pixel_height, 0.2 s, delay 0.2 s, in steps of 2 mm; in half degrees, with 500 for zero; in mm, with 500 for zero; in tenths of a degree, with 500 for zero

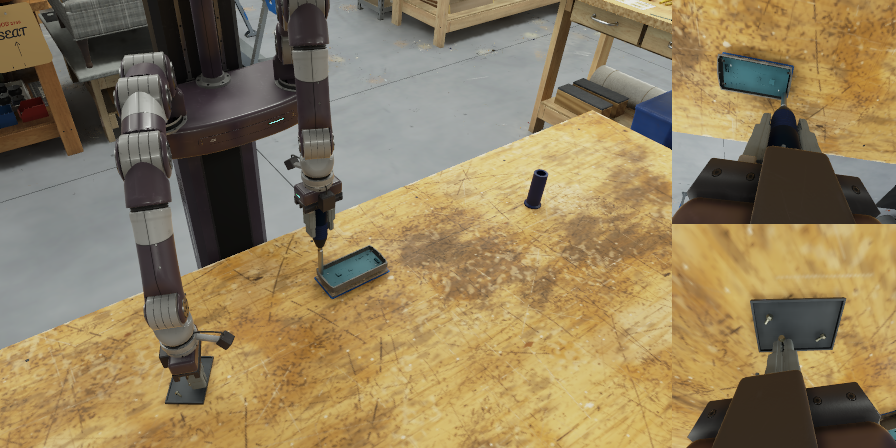R -285 980 663, 9 100 2, -15 -1 99, 3. L -41 830 969, 1 100 0, -85 1 -53, 37. Base. Camera 1767, 0 65 76, 100 0 0

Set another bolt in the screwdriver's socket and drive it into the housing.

R183363410488479518498 L315214487500500500490 B500500500
